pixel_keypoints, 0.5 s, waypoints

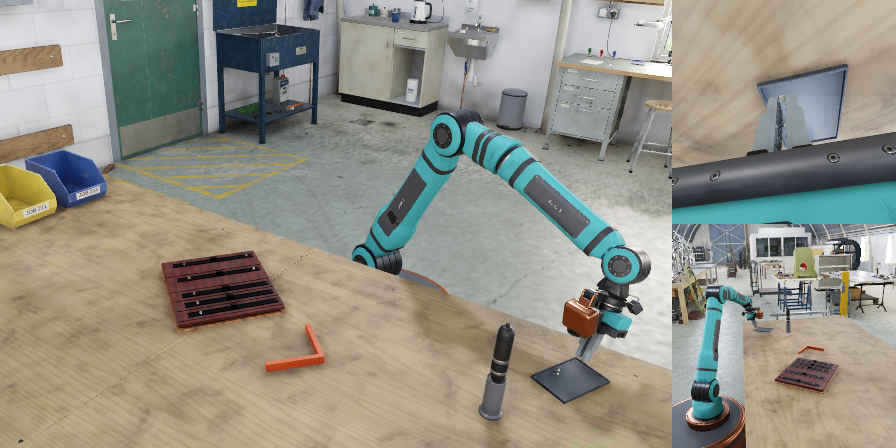R 566 295 1361, -30 92 25, 51 38 -77, 6. Base. Camera 858, 5 -90 -43

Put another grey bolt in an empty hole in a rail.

R767623500740687502751698498
